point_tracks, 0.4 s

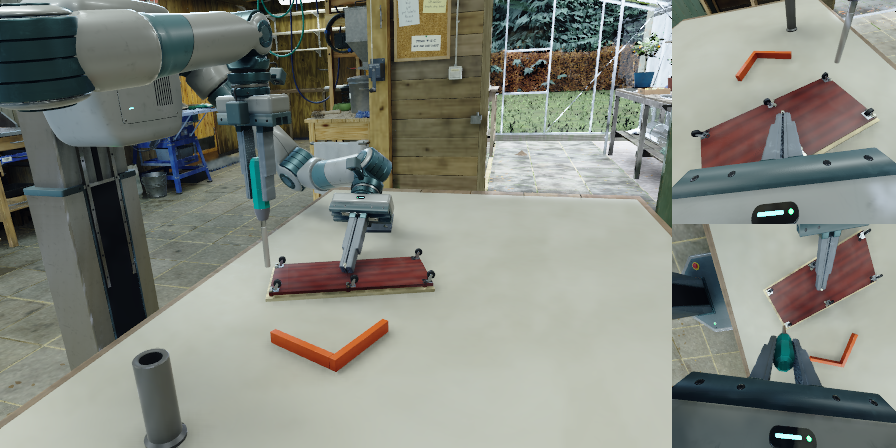R -133 -56 838, 5 95 30, 81 14 -57, 28. L 23 81 942, -23 82 -53, -94 -5 33, 2. Base. Camera 1156, -5 -95 -30
0: (252.8, 122.3, 0.801)
1: (250.0, 189.9, 0.851)
2: (269.6, 192.7, 0.824)
10: (358.9, 215.1, 1.006)
11: (341.5, 263.5, 0.945)
12: (351.8, 264.3, 0.938)
base: (0.000, 0.000, 0.000)

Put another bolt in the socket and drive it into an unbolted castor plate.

0: (253.1, 122.2, 0.801)
1: (255.7, 190.6, 0.843)
2: (264.0, 191.8, 0.832)
10: (359.0, 217.4, 1.007)
11: (342.1, 266.1, 0.948)
12: (351.6, 267.0, 0.941)
